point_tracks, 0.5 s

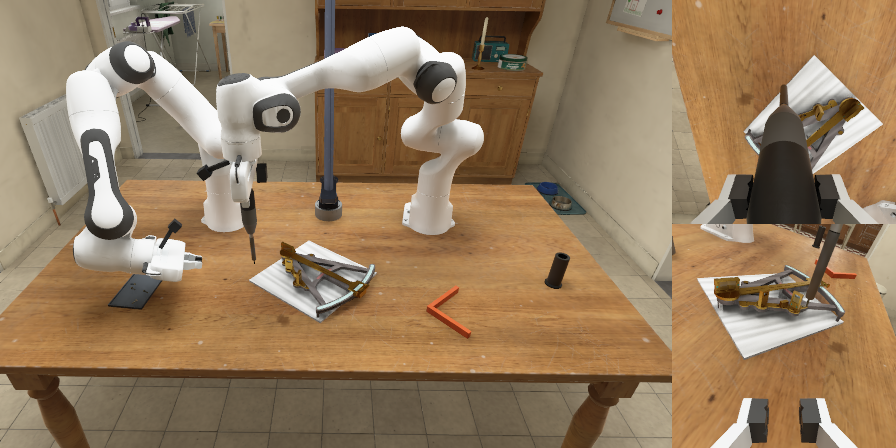R -367 100 1150, 94 12 33, 28 30 -91, 19. L -218 -66 1063, -1 86 51, -5 -51 86, 37. Camera 822, 1 -85 -53
0: (147.3, 256.6, 1.110)
1: (196.3, 258.2, 1.168)
2: (196.2, 263.8, 1.132)
10: (241.1, 149.6, 1.001)
11: (247.4, 190.6, 1.087)
12: (244.6, 201.5, 1.038)

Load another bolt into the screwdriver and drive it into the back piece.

0: (131.1, 256.1, 1.079)
1: (175.0, 262.2, 1.171)
2: (180.5, 261.8, 1.146)
10: (279.9, 161.9, 1.038)
11: (281.2, 201.9, 1.119)
12: (287.0, 210.1, 1.081)
